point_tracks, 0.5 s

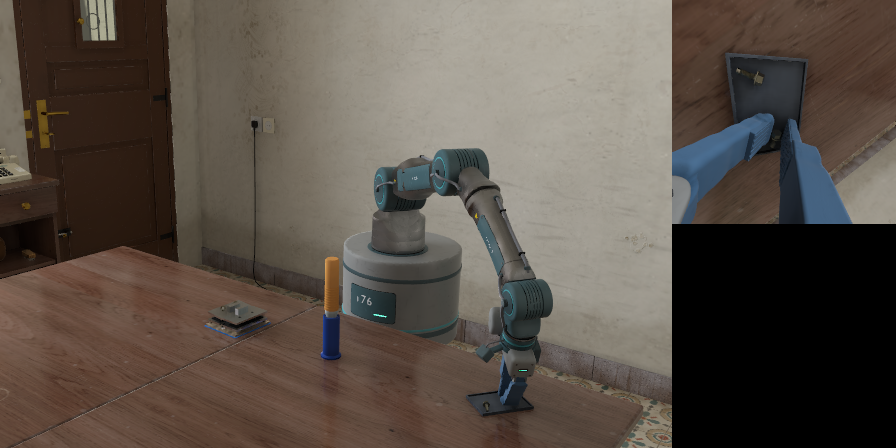R 355 349 1498, -2 83 56, -1 -56 83, 15. Base. Camera 1505, 1 -96 -27
0: (515.0, 349.0, 1.432)
1: (507.9, 397.8, 1.484)
2: (504.4, 385.2, 1.513)
base: (0.000, 0.000, 0.000)

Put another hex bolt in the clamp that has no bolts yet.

0: (514.4, 349.6, 1.433)
1: (506.9, 397.0, 1.488)
2: (504.1, 386.9, 1.512)
